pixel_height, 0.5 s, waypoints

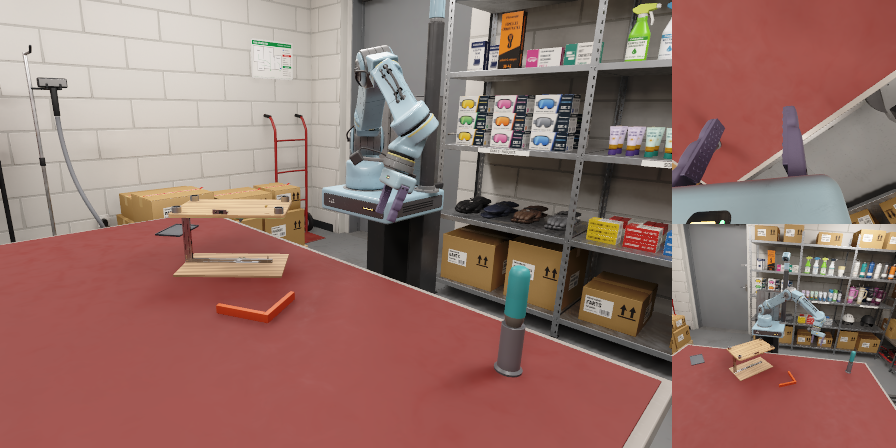R 102 213 940, -34 94 -7, -22 0 98, 66. Base. Camera 450, 0 26 97, 100 -1 0

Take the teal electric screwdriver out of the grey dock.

R381207237 B500567500
